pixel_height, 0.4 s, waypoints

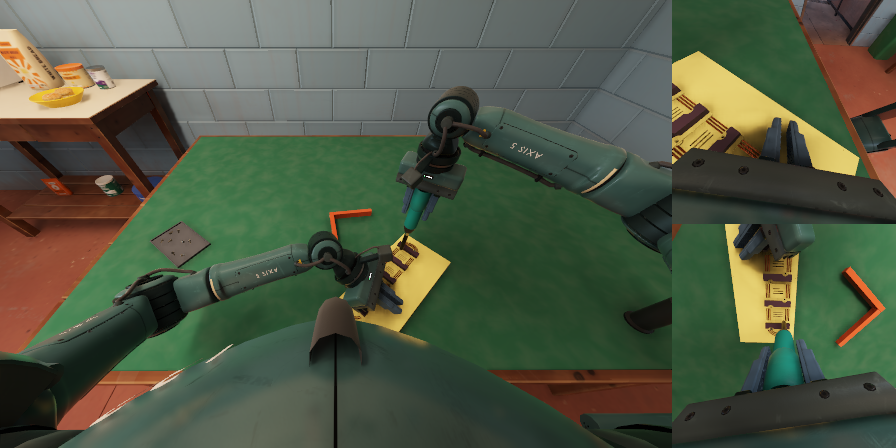R 177 349 355, -1 100 0, -87 -1 50, 35. L 131 483 197, 73 63 -26, -34 0 -94, 10. Base. Head 0 48. Camera 511, 0 74 67, 100 0 0

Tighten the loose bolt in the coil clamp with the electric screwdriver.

R430209171499501500466 L395304025500499500501 B500500500 E499500
